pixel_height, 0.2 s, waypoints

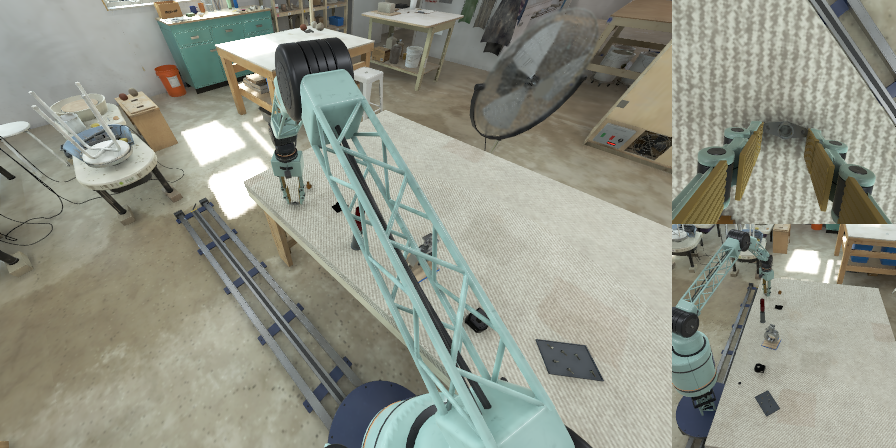R -198 790 820, 0 100 0, -100 0 3, 46. Base. Head 12 50. Camera 820, 0 77 64, 100 0 0

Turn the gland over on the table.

R293196039498504490490 B500500500
